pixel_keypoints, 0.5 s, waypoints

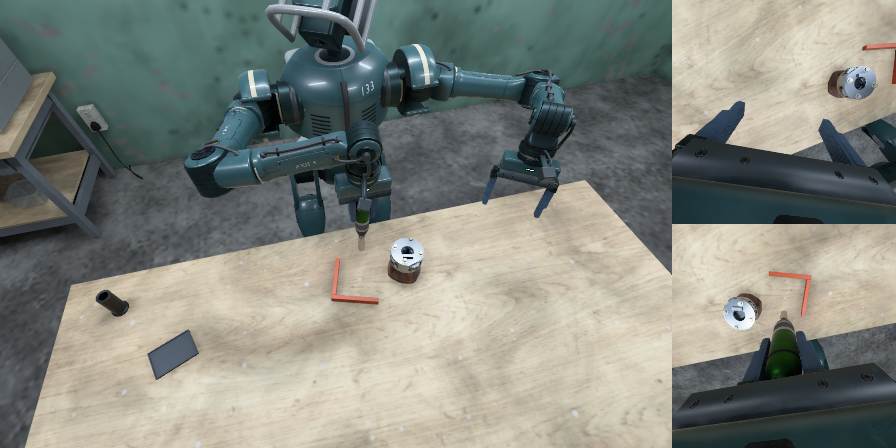R 60 -23 785, 5 59 80, -98 20 -9, 34. L 413 -45 805, -5 77 63, -92 -28 28, 104. Base. Camera 907, -5 -60 -80

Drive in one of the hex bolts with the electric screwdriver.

R569418527567471522560474526 L694402500
